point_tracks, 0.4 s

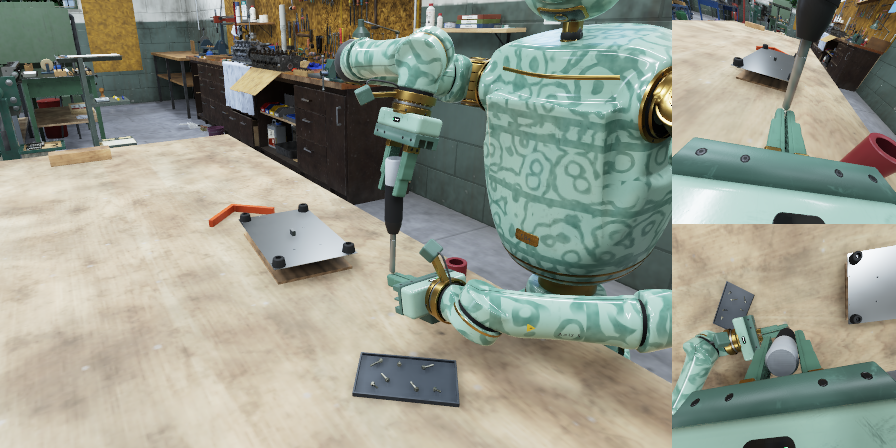R 94 -62 826, -21 95 25, -48 -32 82, 31. L 106 99 883, -47 -12 88, 88 -20 44, 2. Base. Camera 1251, -2 -93 -37
0: (409.6, 112.5, 0.797)
1: (400.8, 189.3, 0.805)
2: (383.1, 181.3, 0.847)
10: (439.4, 295.7, 0.777)
11: (400.3, 277.6, 0.887)
12: (390.1, 280.7, 0.878)
base: (0.000, 0.000, 0.000)

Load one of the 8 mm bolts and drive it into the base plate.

0: (409.9, 118.1, 0.800)
1: (395.6, 191.9, 0.821)
2: (388.5, 188.7, 0.838)
10: (439.4, 295.0, 0.777)
11: (400.6, 276.5, 0.887)
12: (389.7, 279.8, 0.877)
